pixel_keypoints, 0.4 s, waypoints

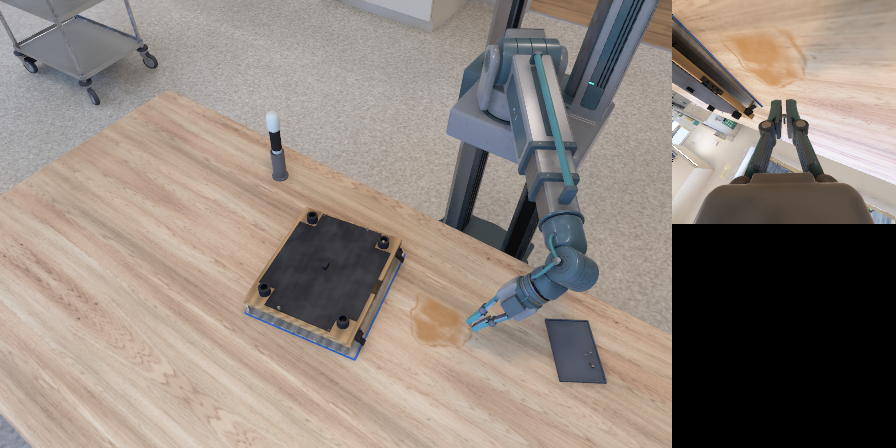R 295 205 1067, -60 54 59, 58 80 -14, 5. Base. Camera 1032, -2 -65 -76

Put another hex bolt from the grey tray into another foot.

R663610500608633489613641498 B500499500
